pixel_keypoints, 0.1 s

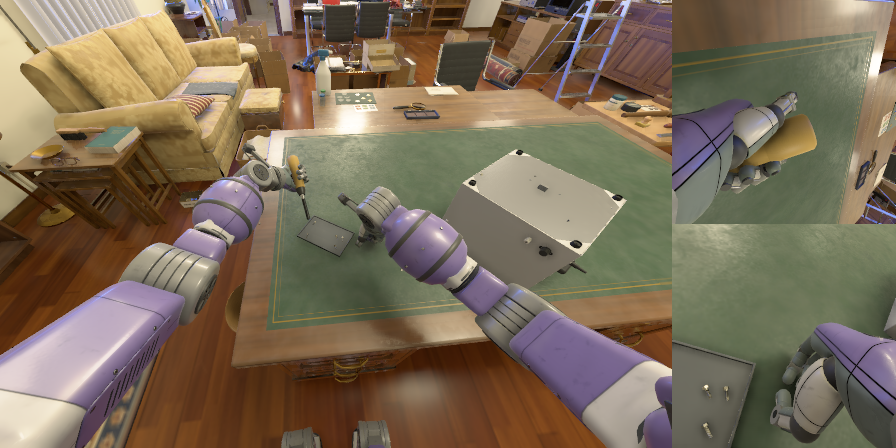R 79 55 654, -31 68 66, 63 -37 68, 2, tips 18 35 107, 18 59 108, 7 43 74, -10 40 66. L -78 -181 702, 78 -50 37, 22 -34 -91, 0, tips 65 -96 79, 21 -32 81, 5 -27 64, -12 -28 57. Base. Head -5 50. Camera 550, 0 -64 -77

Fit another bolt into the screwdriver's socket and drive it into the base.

R544483499525528504527525495t500500500i501500501m500500500r500500500 L449446484482422509480426507t499500501i501499493m500498497r500499497 B500500500 E500500
